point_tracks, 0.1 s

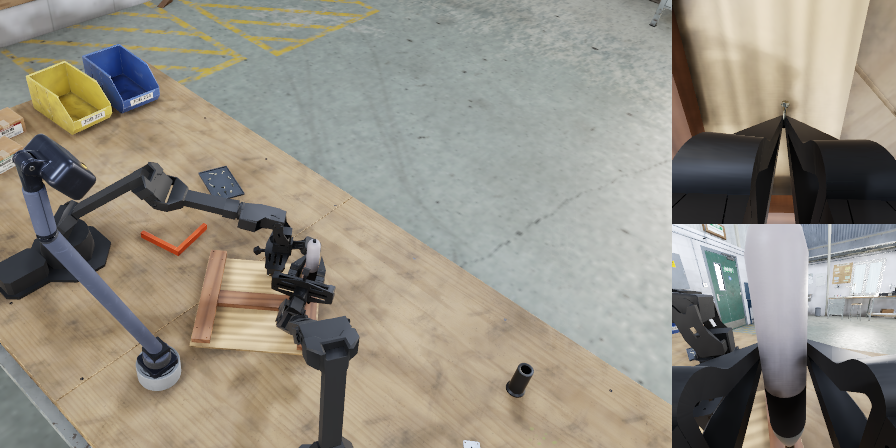R -55 89 1576, 25 -65 72, 96 24 -12, 32. L -166 137 1755, -12 72 69, 6 -69 73, 2. Camera 1339, 10 -72 -69
0: (298.5, 295.1, 1.490)
1: (302.5, 256.7, 1.579)
2: (322.9, 261.9, 1.573)
10: (276.5, 242.4, 1.672)
11: (274.7, 270.0, 1.763)
12: (273.6, 275.9, 1.747)

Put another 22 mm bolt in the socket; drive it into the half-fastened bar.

0: (298.7, 294.8, 1.488)
1: (304.5, 256.7, 1.576)
2: (321.0, 260.8, 1.571)
10: (276.4, 242.4, 1.672)
11: (274.6, 270.3, 1.762)
12: (273.7, 275.7, 1.748)
